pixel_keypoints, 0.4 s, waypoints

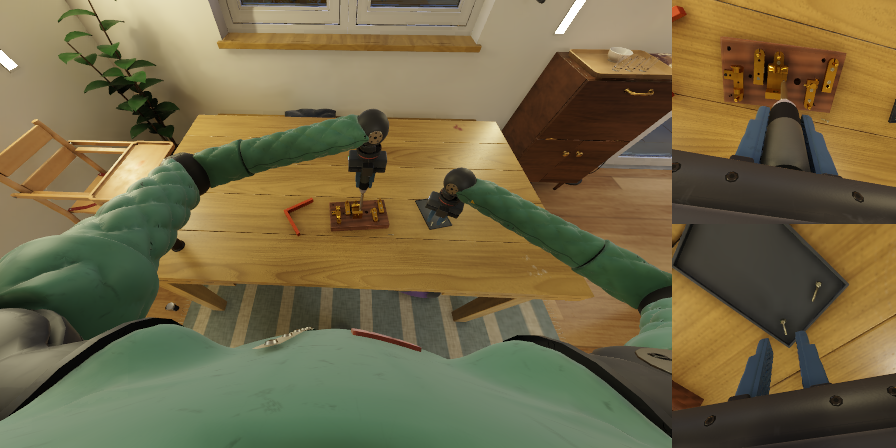R 379 -16 863, 0 54 84, 89 38 -24, 26. L 94 -136 755, 1 54 84, 100 3 -3, 31. Camera 763, 0 -54 -84

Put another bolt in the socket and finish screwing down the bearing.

R609463500 L531400513532442511520441511
